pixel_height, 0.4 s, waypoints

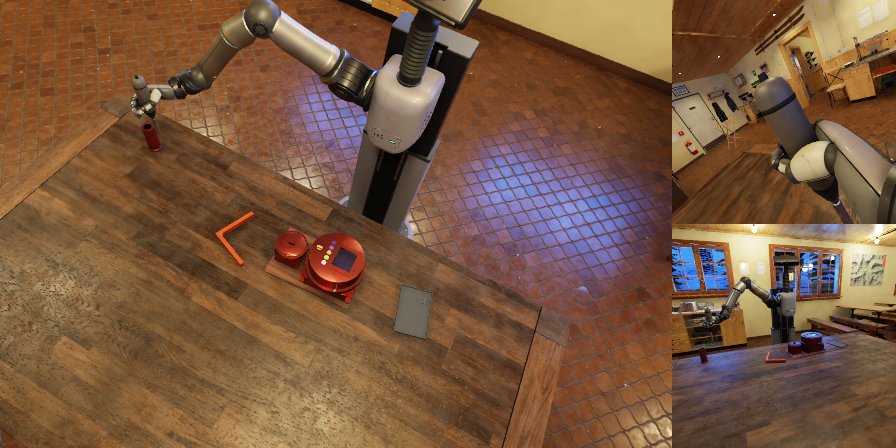R -459 900 875, -35 24 -91, -94 -5 35, 0, tips 14 38 102, 18 46 104, 4 46 103, -10 44 101. Base. Camera 1168, 9 85 52, 100 -10 0

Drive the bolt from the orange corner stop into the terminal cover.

R176153239502472512501t504506498i499493497m500500500r500499500 B500500500
